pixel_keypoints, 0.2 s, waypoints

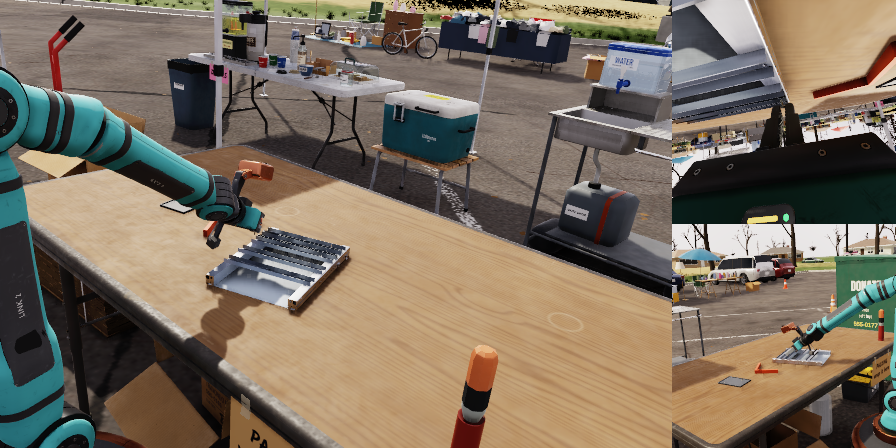R -209 9 1426, 27 29 92, -92 -21 33, 6. Base. Camera 659, 8 -91 -40

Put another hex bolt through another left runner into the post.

R398484501421507502416505500 B500500500
